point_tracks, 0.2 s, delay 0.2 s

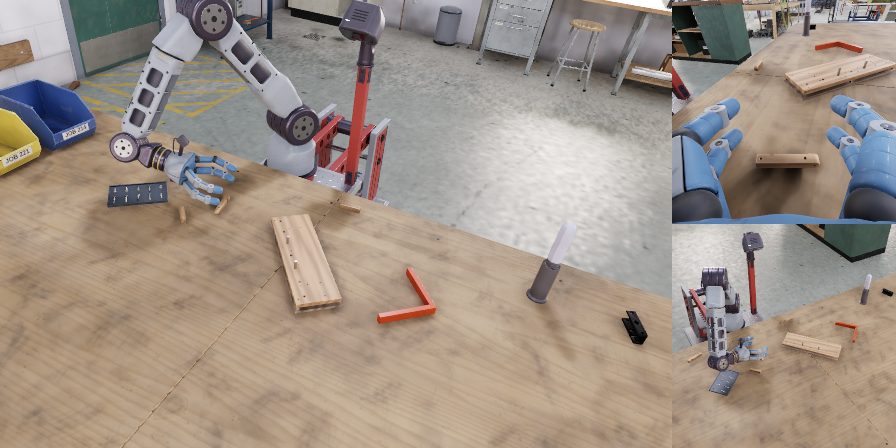R -291 -104 1256, 92 37 8, -16 58 -80, 90, tips 18 -51 147, 18 54 147, -18 55 147, -18 -55 147. Base. Camera 764, 9 -80 -59
0: (178.1, 164.9, 1.245)
1: (229.4, 172.0, 1.299)
2: (214.8, 193.9, 1.212)
3: (0.018, -0.051, 0.147)
4: (0.018, 0.054, 0.147)
5: (-0.018, 0.055, 0.147)
6: (-0.018, -0.055, 0.147)
base: (0.000, 0.000, 0.000)

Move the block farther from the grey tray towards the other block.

0: (199.9, 149.8, 1.198)
1: (246.1, 161.6, 1.279)
2: (242.5, 180.8, 1.202)
3: (0.018, -0.046, 0.147)
4: (0.018, 0.042, 0.147)
5: (-0.018, 0.042, 0.147)
6: (-0.018, -0.042, 0.147)
